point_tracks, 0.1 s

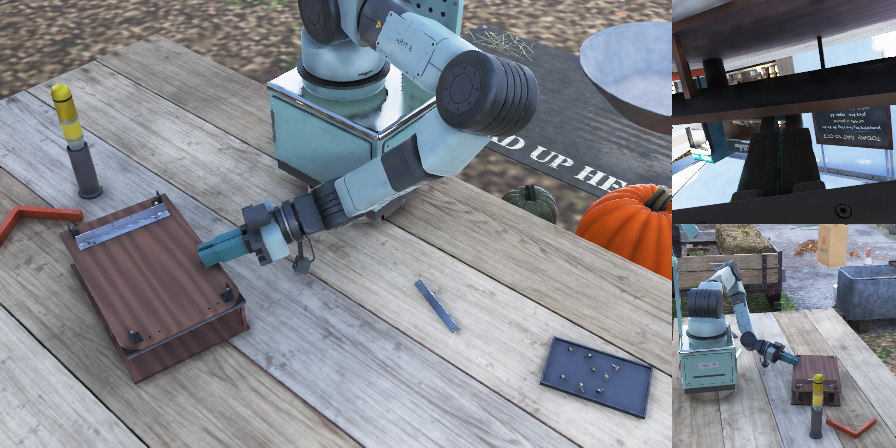R -204 48 1136, -93 36 -2, 26 63 -73, 6. Camera 871, -1 -75 -66
0: (277.3, 225.7, 1.138)
1: (206.3, 247.5, 1.145)
2: (208.4, 258.4, 1.126)

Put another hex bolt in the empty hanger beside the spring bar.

0: (272.6, 217.8, 1.125)
1: (204.4, 246.4, 1.138)
2: (206.0, 254.8, 1.124)
